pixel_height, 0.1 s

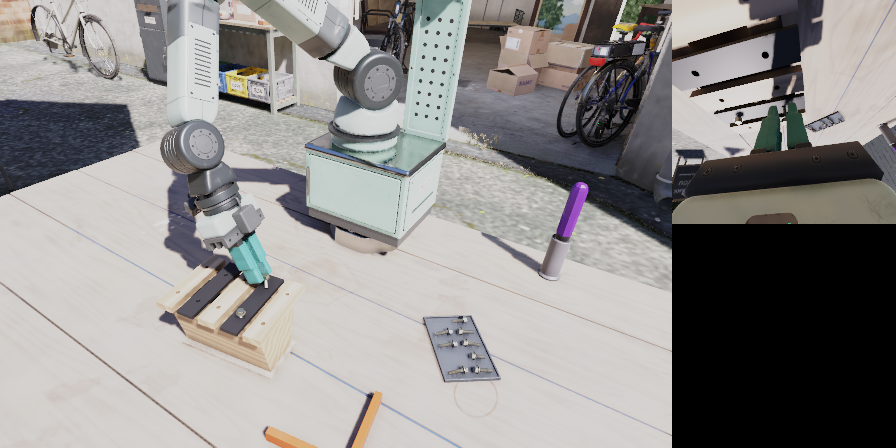R -119 449 559, 39 90 -17, 44 -2 90, 14. Camera 596, 1 53 85, 100 -2 0

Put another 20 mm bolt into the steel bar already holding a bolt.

R258273143500500500486
